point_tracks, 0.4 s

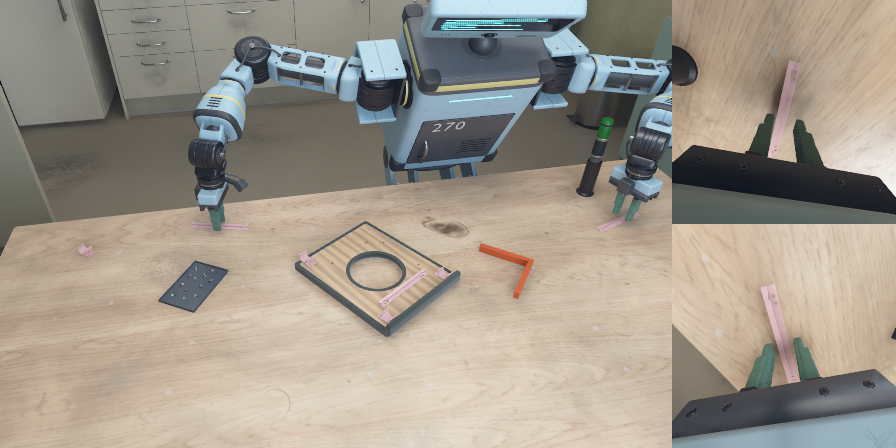R -314 -5 1437, 1 80 60, -9 60 -80, 28. L 764 -30 1423, 1 80 61, 48 53 -70, 28. Base. Camera 876, -1 -80 -60
0: (211.3, 183.2, 1.365)
1: (220.3, 215.8, 1.456)
2: (215.5, 226.4, 1.418)
10: (637.1, 173.5, 1.351)
11: (630.2, 216.6, 1.407)
12: (614.6, 207.3, 1.440)
base: (0.000, 0.000, 0.000)

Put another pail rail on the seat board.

0: (211.6, 185.3, 1.370)
1: (220.4, 217.7, 1.461)
2: (215.7, 228.4, 1.422)
10: (637.1, 173.4, 1.351)
11: (630.2, 216.5, 1.407)
12: (614.6, 207.3, 1.440)
